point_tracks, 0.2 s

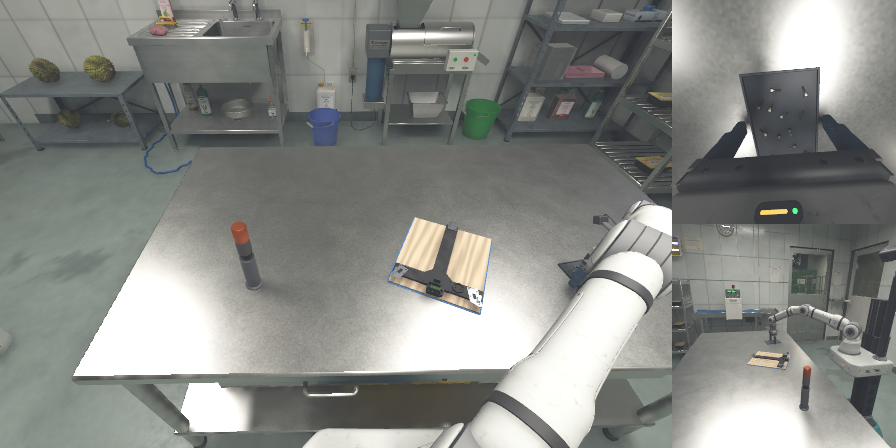R 704 152 886, 0 73 68, 98 -13 14, 110. Base. Head 0 43. Camera 731, 0 -73 -69
0: (618.4, 249.0, 0.804)
1: (571.2, 282.2, 0.877)
2: (612.3, 274.8, 0.895)
base: (0.000, 0.000, 0.000)
head: (0.008, 0.756)

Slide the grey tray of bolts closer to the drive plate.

0: (618.3, 249.0, 0.804)
1: (577.6, 281.1, 0.880)
2: (606.0, 276.0, 0.893)
